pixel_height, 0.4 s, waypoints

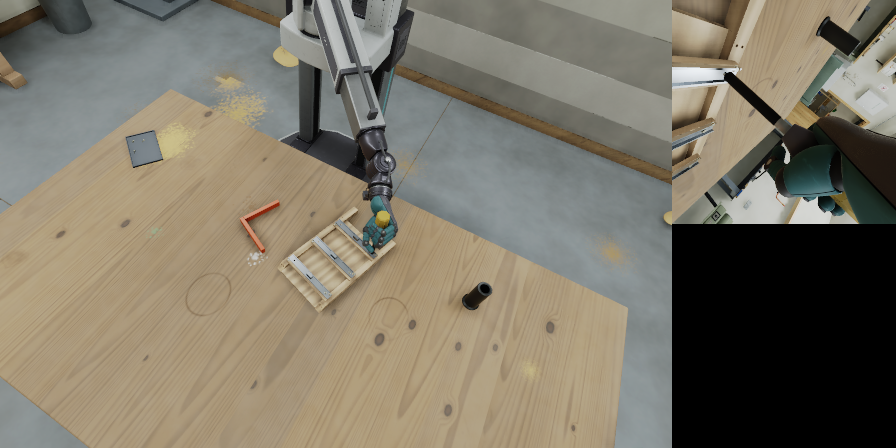R 134 800 444, -64 14 -76, 77 22 -60, 0, tips 36 64 102, 19 32 73, 5 29 74, -8 26 68, -20 28 67. Base. Camera 943, 6 84 54, 100 -7 0

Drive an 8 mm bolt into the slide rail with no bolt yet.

R364247143500500500500t498503499i501499493m500500500r500501493l503501484 B500500500
